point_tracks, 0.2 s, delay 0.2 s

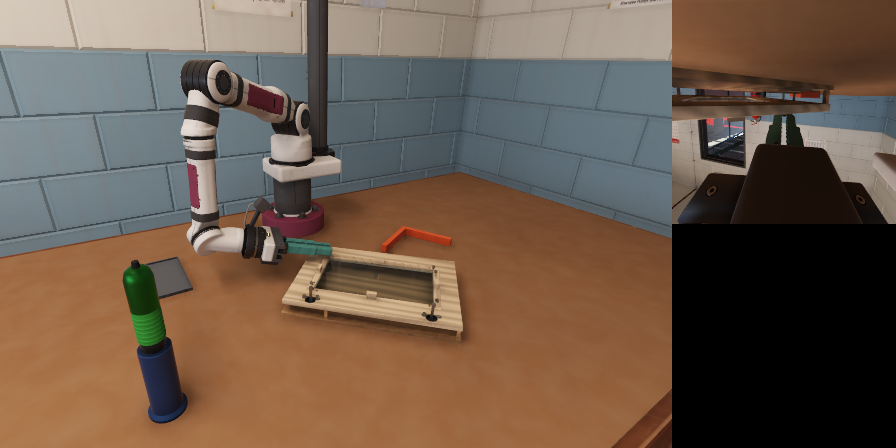R -23 54 801, 93 11 36, -28 -44 85, 6. Camera 426, 2 -91 -40
0: (269.2, 242.6, 0.758)
1: (325.9, 251.0, 0.790)
2: (322.8, 245.0, 0.812)

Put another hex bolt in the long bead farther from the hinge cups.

0: (270.5, 242.0, 0.758)
1: (326.7, 249.9, 0.793)
2: (324.3, 245.3, 0.810)
